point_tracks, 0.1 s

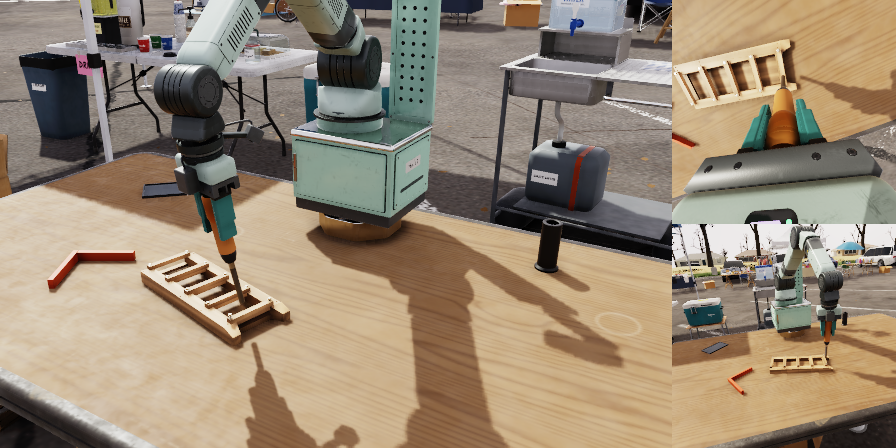R -185 4 1013, 11 87 48, 69 29 -67, 34. Camera 616, 0 -92 -40
0: (202.7, 156.2, 0.955)
1: (208.9, 220.8, 1.031)
2: (228.1, 230.6, 0.995)

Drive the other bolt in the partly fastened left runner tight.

0: (209.2, 151.2, 0.960)
1: (211.9, 222.5, 1.014)
2: (219.0, 226.1, 1.001)
